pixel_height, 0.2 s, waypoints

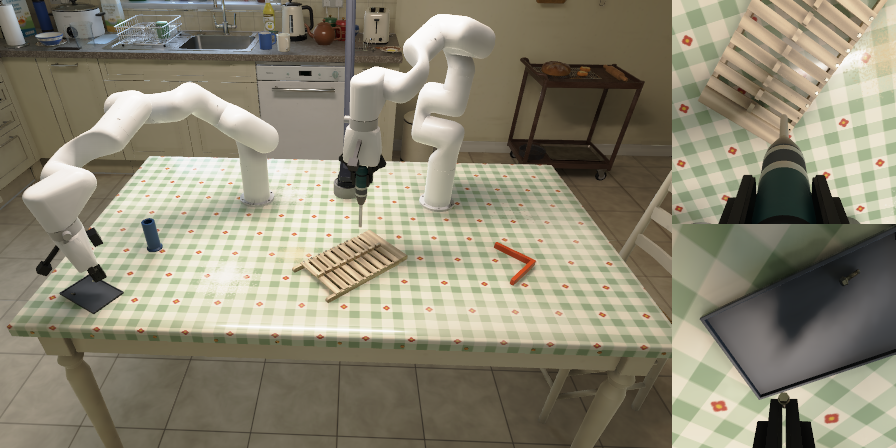R -638 810 944, 16 98 11, -57 0 82, 2. L 77 629 1154, 1 100 0, -95 1 31, 34. Camera 891, 0 57 82, 100 -1 0

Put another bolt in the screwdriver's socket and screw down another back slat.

R107260111497478503498 L361175264500500500466
